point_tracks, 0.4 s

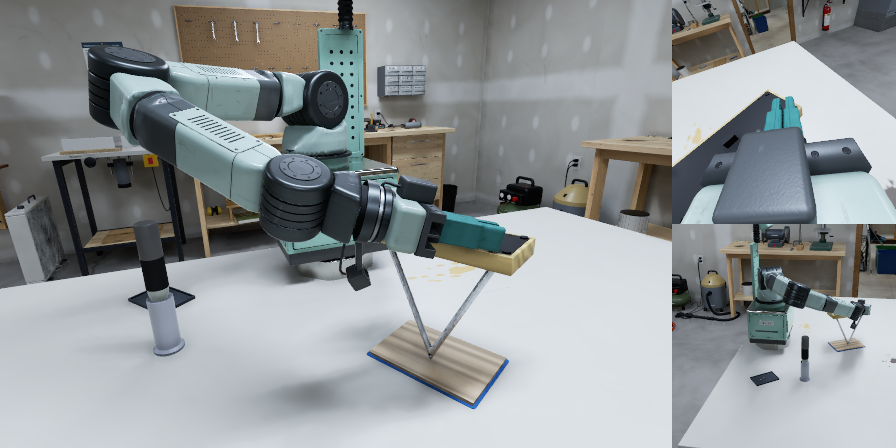R 174 13 431, 98 18 11, 6 30 -95, 6. Camera 370, -4 -95 -30
0: (386.0, 214.8, 0.418)
1: (481.8, 230.8, 0.444)
2: (491.8, 238.2, 0.419)

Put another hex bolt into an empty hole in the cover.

0: (381.5, 228.2, 0.422)
1: (480.7, 233.1, 0.441)
2: (488.3, 238.9, 0.422)
